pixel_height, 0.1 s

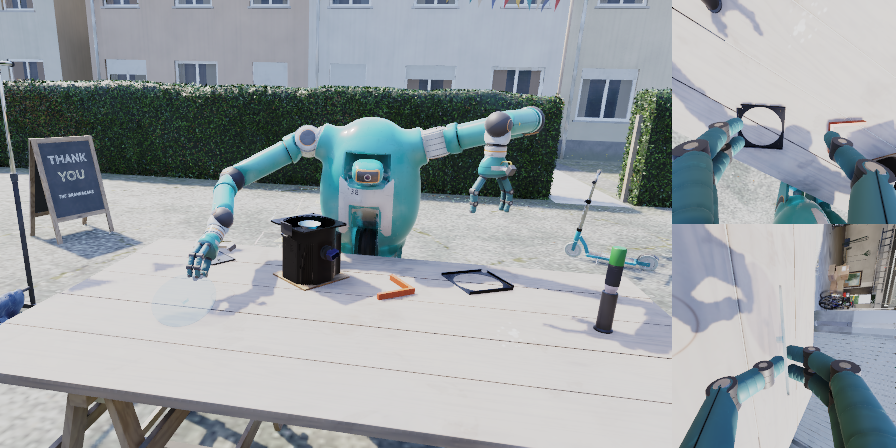R -387 500 1249, -14 50 -85, -8 -86 -50, 0, tips 0 -6 142, 12 9 145, -12 9 145. L 457 291 1333, 0 100 0, -95 0 -31, 90, tips 0 54 149, 12 -53 150, -12 -53 150. Base. Camera 587, 1 26 97, 100 -3 0

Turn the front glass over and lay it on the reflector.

R194275087500500500500t500516491i500487494m500487494 L488205296500500500536t500521497i500479497m500479497 B500500500
